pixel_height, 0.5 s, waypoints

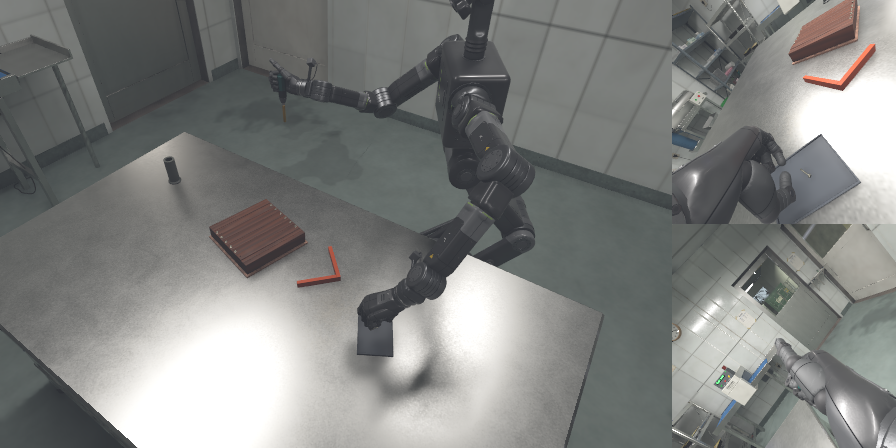R -260 741 1571, -98 3 -19, -19 1 98, 0, tips 66 95 80, 22 48 73, 5 45 72, -12 43 72, -29 46 73. L 112 1002 704, 1 100 0, 100 -1 -9, 2, tips 18 -35 106, 19 -59 108, 6 -43 74, -10 -40 66, -21 -39 59. Base. Camera 1059, 0 68 73, 100 -1 0

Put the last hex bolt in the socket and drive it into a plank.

R263080317500500499500t499500501i500500498m500500497r500500498l500500499 L373323049500539500501t500501500i500500500m500500500l500500500 B500500500
